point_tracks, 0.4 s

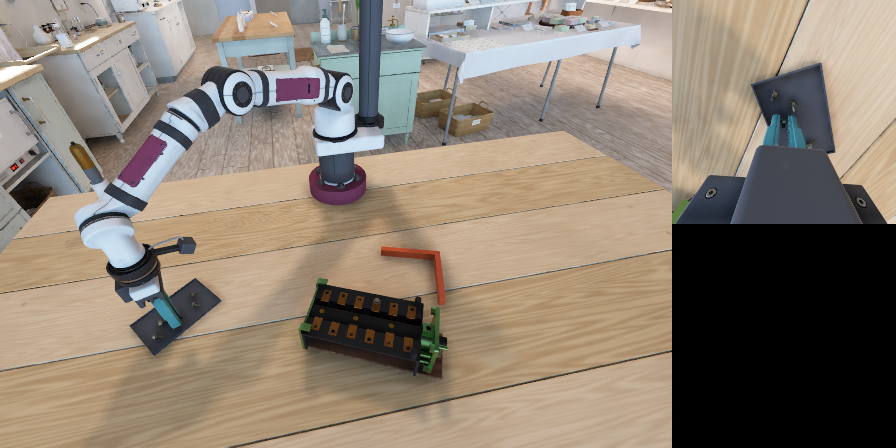R -317 183 597, 5 75 66, -50 -56 66, 11. Camera 539, -4 -75 -66
0: (144.4, 278.0, 0.517)
1: (173.9, 322.7, 0.587)
2: (171.6, 310.7, 0.607)

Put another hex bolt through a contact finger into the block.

0: (140.0, 272.0, 0.506)
1: (171.5, 315.3, 0.580)
2: (167.6, 308.6, 0.592)
